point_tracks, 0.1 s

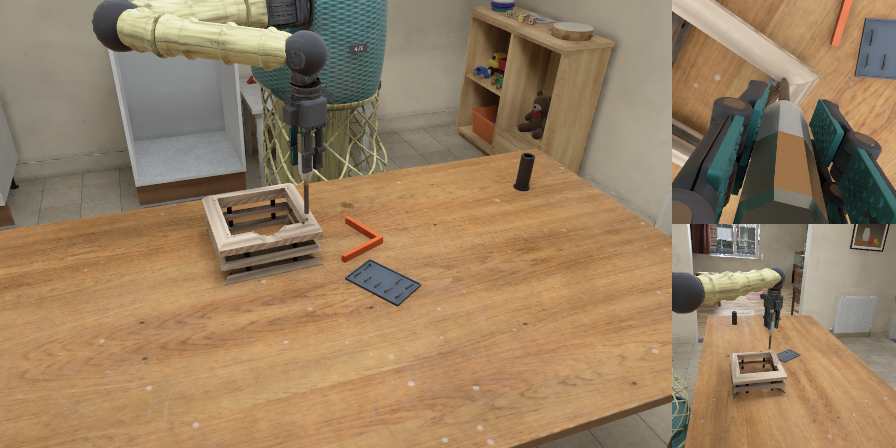R -64 -142 1236, -2 82 57, 61 46 -65, 31. Base. Camera 816, 1 -84 -54
0: (305.0, 106.2, 1.168)
1: (299.0, 153.4, 1.252)
2: (312.4, 162.4, 1.219)
base: (0.000, 0.000, 0.000)

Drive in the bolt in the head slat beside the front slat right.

0: (312.7, 98.2, 1.170)
1: (307.6, 146.8, 1.251)
2: (318.6, 153.9, 1.224)
